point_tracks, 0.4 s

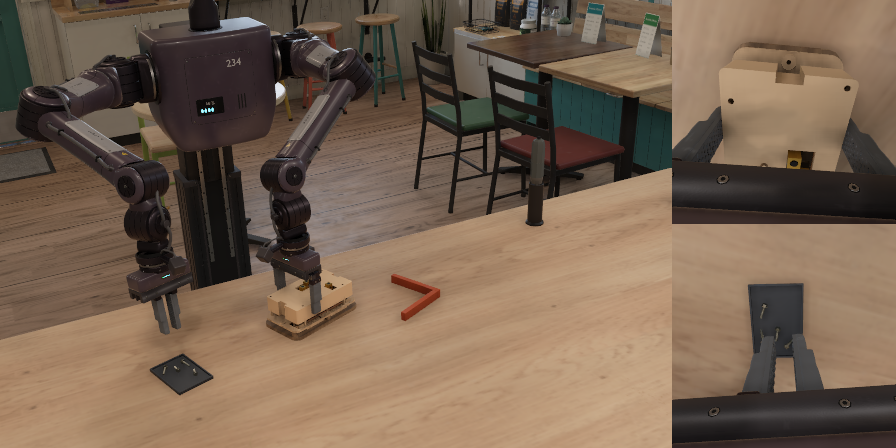R -317 192 1516, 12 93 33, -70 32 -63, 15. L -81 162 1714, 6 91 41, -71 -25 66, 98. Base. Camera 1662, -5 -91 -41
0: (156.3, 266.0, 1.476)
1: (176.5, 320.1, 1.527)
2: (161.1, 327.4, 1.505)
10: (293.1, 248.5, 1.665)
11: (279.5, 289.9, 1.753)
12: (316.5, 307.2, 1.675)
base: (0.000, 0.000, 0.000)

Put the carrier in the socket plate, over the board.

0: (156.4, 266.0, 1.475)
1: (176.4, 320.1, 1.527)
2: (161.1, 327.4, 1.505)
10: (293.2, 251.6, 1.667)
11: (281.4, 293.7, 1.752)
12: (314.7, 309.3, 1.682)
